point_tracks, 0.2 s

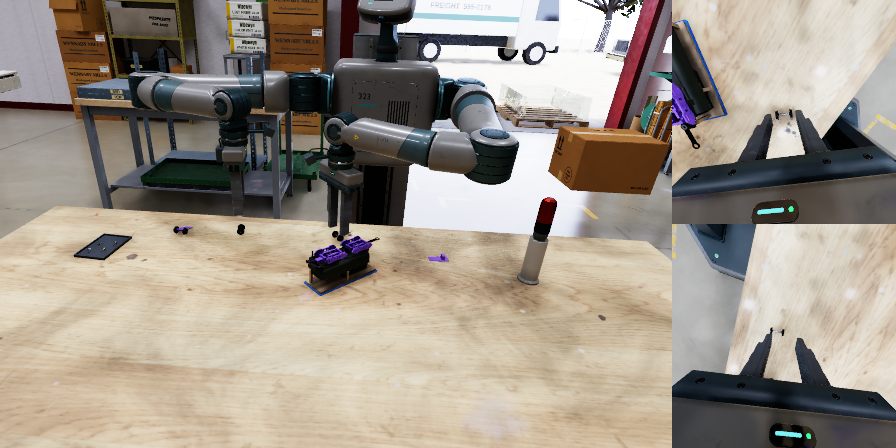R -251 -46 1090, -3 90 43, 12 43 -89, 44. L 6 6 1108, -3 90 44, -56 -38 74, 44. Base. Camera 527, 4 -90 -44
0: (235.1, 160.8, 1.038)
1: (239.3, 200.6, 1.118)
2: (237.2, 210.4, 1.061)
10: (339.1, 182.7, 1.055)
11: (330.8, 220.8, 1.132)
12: (344.3, 230.1, 1.085)
base: (0.000, 0.000, 0.000)

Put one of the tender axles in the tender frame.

10: (339.0, 183.6, 1.056)
11: (330.7, 221.6, 1.133)
12: (344.2, 230.9, 1.086)
